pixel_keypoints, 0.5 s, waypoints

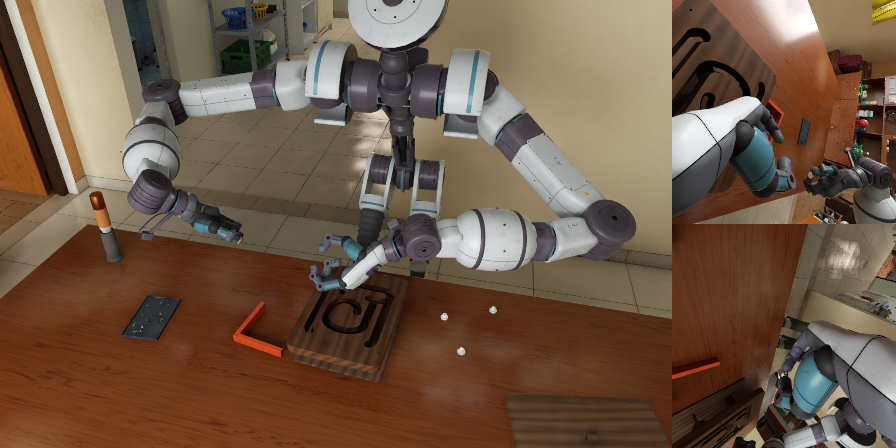R -241 37 1385, 89 45 -7, 10 -5 99, 2, tips 25 41 133, 27 72 135, 9 55 81. L -49 78 1277, -88 -25 40, 32 -94 12, 16, tips 24 -33 133, 26 -83 136, 8 -55 93. Base. Camera 971, -2 -83 -56

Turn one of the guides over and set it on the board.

R366491498405515486407516480t500504499i500497499m500500500 L520568503t500500501i500500500m500501500
